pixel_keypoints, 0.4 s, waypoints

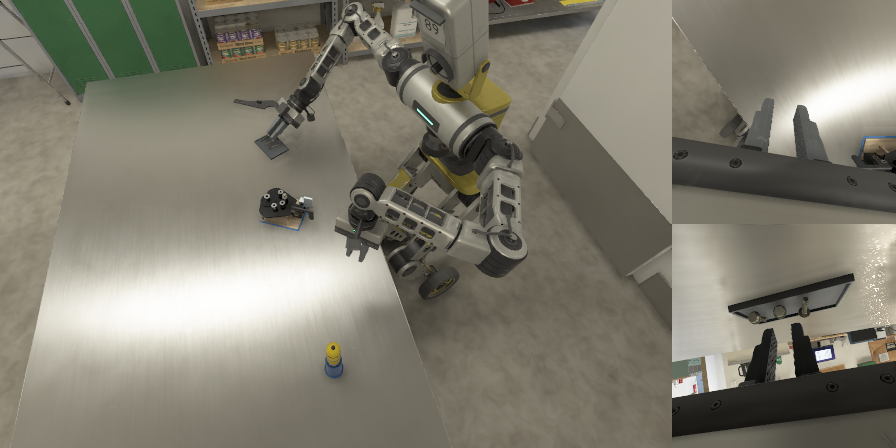R -230 -327 1347, -66 71 23, 58 68 -45, 18. L 49 74 923, -8 67 73, -88 -39 26, 23. Base. Camera 1743, 0 -55 -83

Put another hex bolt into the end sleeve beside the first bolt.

R457332510433365509439374509 L525494500
